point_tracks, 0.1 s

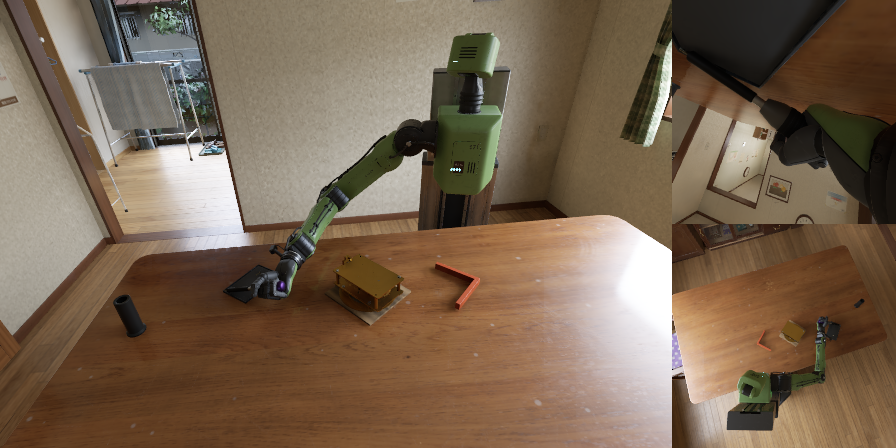R -207 167 906, -50 -4 -87, 8 99 -9, 0, tips 35 63 103, 20 37 68, 5 36 68, -9 33 62. Base. Camera 1440, -6 -86 -51
0: (283.7, 282.6, 1.010)
1: (254.5, 283.9, 0.907)
2: (254.9, 291.7, 0.905)
3: (0.035, 0.063, 0.103)
4: (0.020, 0.037, 0.068)
5: (0.005, 0.036, 0.068)
6: (-0.009, 0.033, 0.062)
base: (0.000, 0.000, 0.000)

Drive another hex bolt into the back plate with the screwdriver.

0: (285.0, 282.5, 1.011)
1: (256.4, 284.0, 0.907)
2: (256.9, 291.8, 0.906)
3: (0.034, 0.066, 0.102)
4: (0.021, 0.046, 0.056)
5: (0.005, 0.047, 0.059)
6: (-0.010, 0.043, 0.052)
